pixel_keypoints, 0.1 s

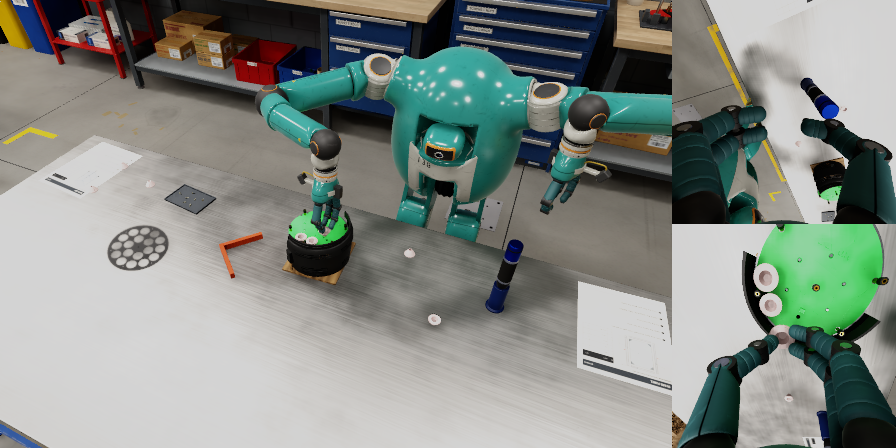R -29 2 1238, -2 80 60, 52 -50 69, 10, tips 0 -15 146, 12 13 147, -12 12 148. L 496 -43 1079, 1 74 67, -69 49 -53, 33, tips 0 25 129, 12 -25 130, -12 -24 130. Base. Camera 1007, -1 -74 -67

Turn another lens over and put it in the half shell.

R489443501485503504489498498t500506498i500496499m500494498 L731406500709478502718464498t500500500i500500500m500499500 B500500500
